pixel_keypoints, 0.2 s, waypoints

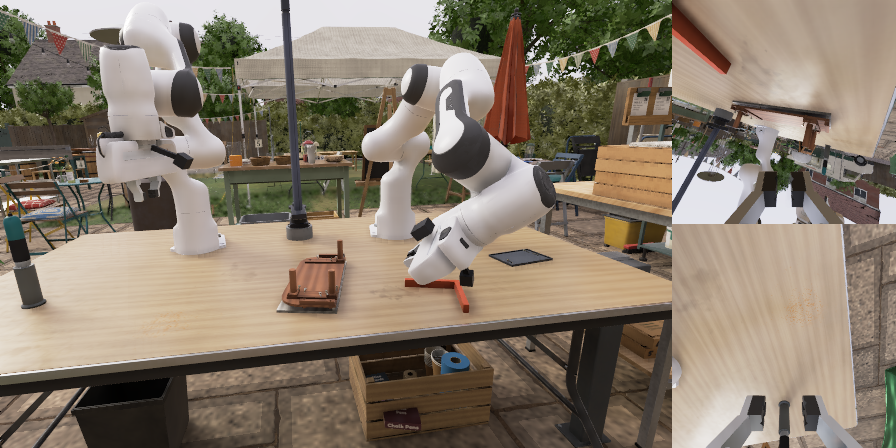R -398 -64 738, 3 97 25, -14 25 -96, 30. L 160 70 734, -61 47 64, -43 49 -76, 11. Camera 380, -3 -97 -25

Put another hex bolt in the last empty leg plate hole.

R302366500 L642509535589552511589537511
